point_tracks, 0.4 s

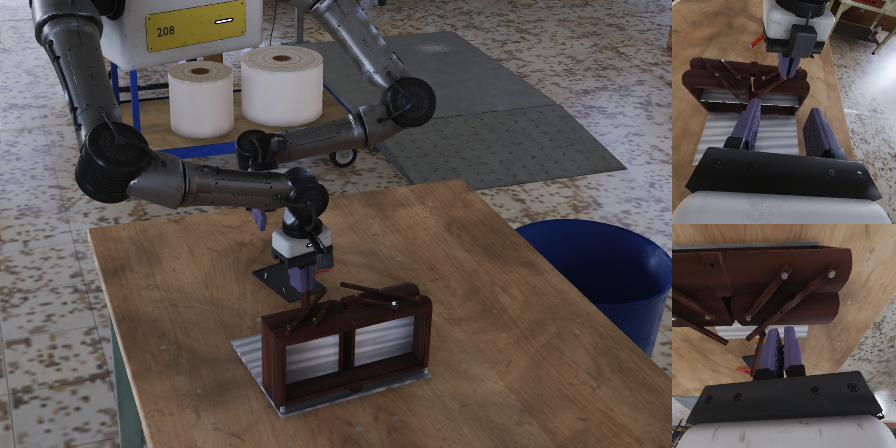R -61 101 1862, -2 88 47, -82 25 -51, 6. L -108 -12 1966, 31 73 -61, -94 14 -31, 54. Base. Camera 1174, 2 -89 -46
0: (301.4, 220.3, 1.806)
1: (307.0, 277.9, 1.869)
2: (294.7, 281.9, 1.856)
10: (260.7, 171.8, 2.039)
11: (258.6, 219.4, 1.955)
12: (296.4, 213.9, 1.978)
base: (0.000, 0.000, 0.000)

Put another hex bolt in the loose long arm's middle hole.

0: (306.3, 225.4, 1.796)
1: (310.1, 283.5, 1.857)
2: (301.1, 287.0, 1.846)
10: (260.8, 170.4, 2.038)
11: (258.8, 218.0, 1.953)
12: (296.5, 212.5, 1.976)
